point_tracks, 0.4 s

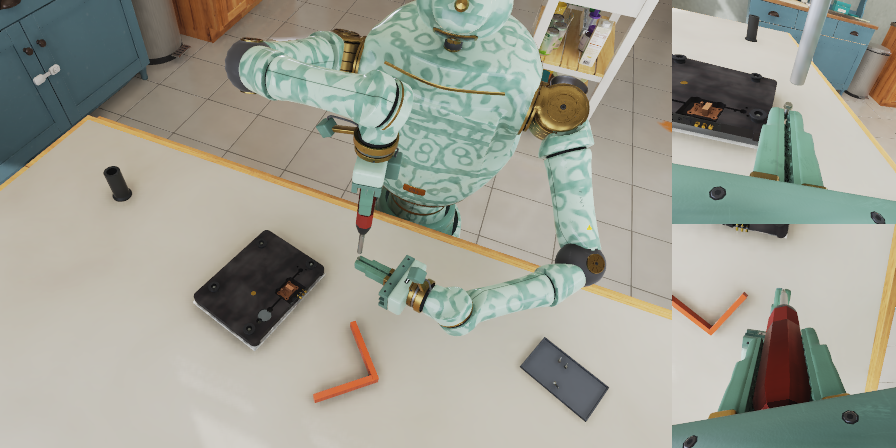R 55 -41 818, -4 63 78, 22 -75 62, 30. L 54 83 963, -82 -39 42, 57 -63 53, 3. Base. Camera 1671, 4 -63 -78
0: (373.5, 148.8, 0.725)
1: (363.7, 210.0, 0.803)
2: (368.6, 189.8, 0.834)
10: (412.2, 289.1, 0.913)
11: (364.0, 259.4, 0.969)
12: (358.1, 266.7, 0.957)
base: (0.000, 0.000, 0.000)

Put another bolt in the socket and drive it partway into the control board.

0: (373.9, 149.1, 0.726)
1: (364.7, 208.2, 0.807)
2: (368.6, 192.0, 0.831)
10: (412.2, 289.2, 0.913)
11: (364.3, 259.1, 0.970)
12: (357.7, 267.2, 0.957)
